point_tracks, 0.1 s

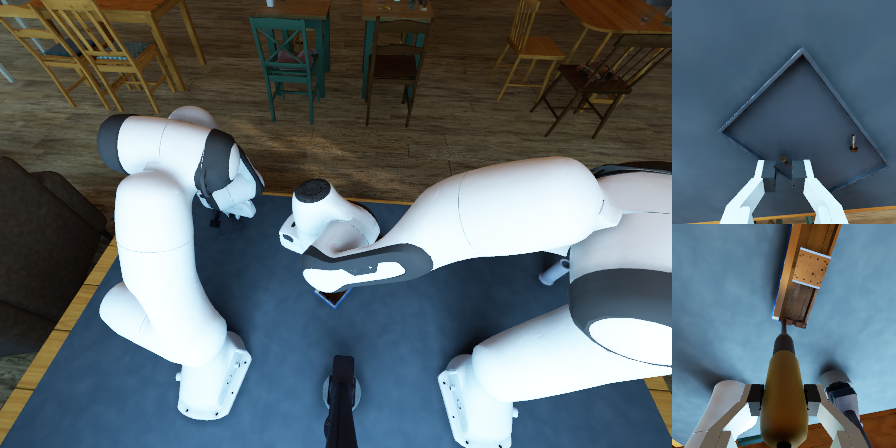R -43 101 763, 0 59 81, 91 34 -25, 34. L -395 -34 1103, 0 59 81, -96 -22 17, 14. Camera 904, 0 -59 -81
0: (316.3, 236.2, 0.666)
1: (309.9, 257.2, 0.770)
2: (328.0, 264.8, 0.756)
10: (222.4, 193.1, 1.006)
11: (228.5, 213.1, 1.106)
12: (236.4, 215.0, 1.100)

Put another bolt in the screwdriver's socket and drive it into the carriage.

0: (316.9, 236.8, 0.668)
1: (315.9, 260.1, 0.767)
2: (322.6, 262.9, 0.762)
10: (222.5, 193.2, 1.006)
11: (228.5, 213.2, 1.106)
12: (236.4, 215.1, 1.101)
